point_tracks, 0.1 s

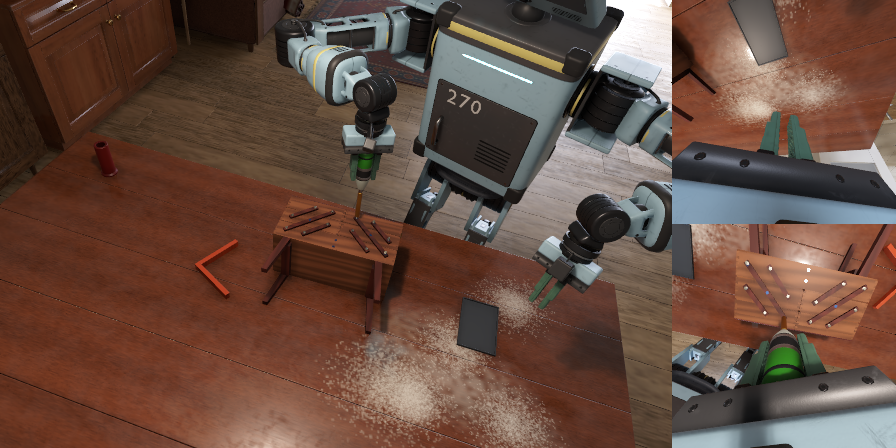R 64 -119 1122, -8 74 67, -98 5 -17, 37. L 417 154 968, -34 80 50, 68 58 -46, 12. Base. Camera 1019, 9 -68 -73
0: (368.4, 129.0, 1.042)
1: (373.7, 172.8, 1.127)
2: (350.2, 173.5, 1.117)
10: (573.1, 253.6, 0.907)
11: (545.4, 303.4, 0.960)
12: (531.8, 293.3, 0.975)
base: (0.000, 0.000, 0.000)

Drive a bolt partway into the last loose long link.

0: (367.1, 127.2, 1.047)
1: (365.6, 172.2, 1.125)
2: (357.2, 171.8, 1.124)
10: (573.2, 253.5, 0.907)
11: (545.6, 303.3, 0.960)
12: (532.0, 293.2, 0.975)
